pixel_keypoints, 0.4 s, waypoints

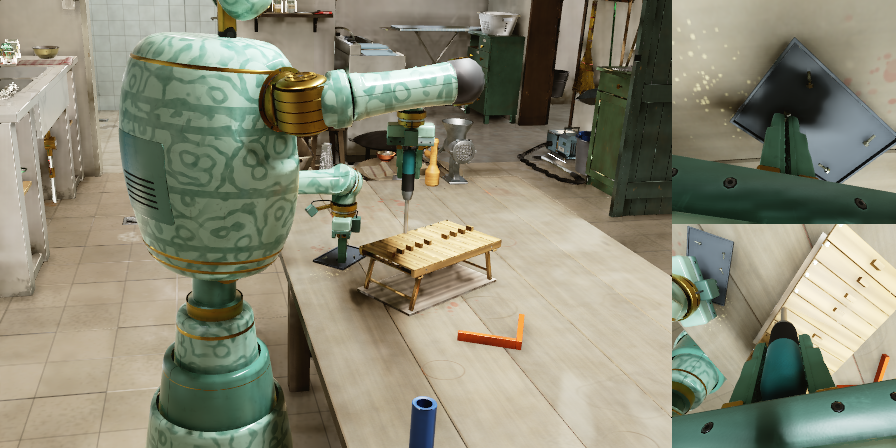R 175 -123 1769, -2 94 34, 100 3 -4, 31. L 16 88 1925, -2 94 34, 12 -33 94, 2. Base. Camera 1507, 2 -94 -34

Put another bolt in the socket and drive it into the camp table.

R574353501566425500575425501 L506469490508531492506537489
